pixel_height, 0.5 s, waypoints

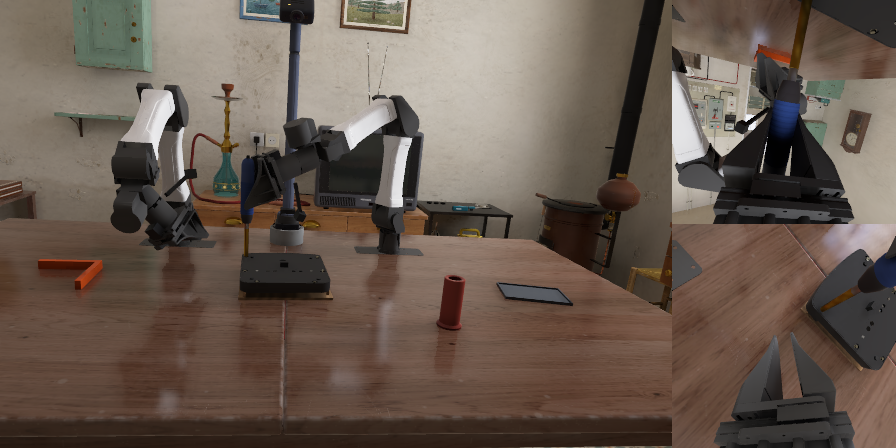R -297 300 1066, 54 75 37, 82 -37 -44, 18. L -191 222 1066, -84 39 -38, 41 -2 -91, 30. Camera 386, 2 23 97, 100 -7 0

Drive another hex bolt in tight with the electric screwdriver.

R201233086 L246204165500547499490
